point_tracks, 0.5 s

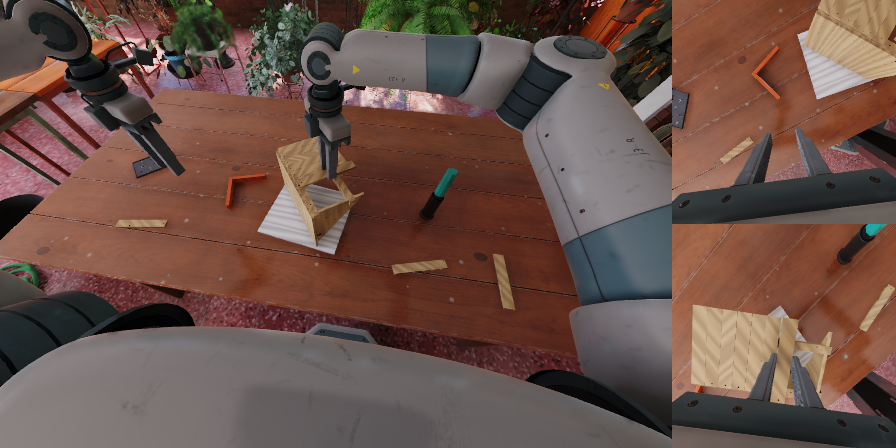R -19 -143 591, 0 53 85, 45 76 -47, 26. L -392 -138 528, 0 53 85, 87 41 -26, 44. Base. Camera 633, 0 -53 -85
0: (326.1, 128.6, 0.489)
1: (323.8, 163.3, 0.602)
2: (331.5, 174.6, 0.580)
10: (128.4, 116.9, 0.426)
11: (178.0, 169.0, 0.519)
12: (159.5, 159.7, 0.536)
base: (0.000, 0.000, 0.000)

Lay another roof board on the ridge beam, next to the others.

0: (325.3, 132.6, 0.497)
1: (325.1, 169.3, 0.604)
2: (328.4, 174.1, 0.595)
10: (128.4, 116.9, 0.425)
11: (178.0, 168.9, 0.519)
12: (159.5, 159.7, 0.536)
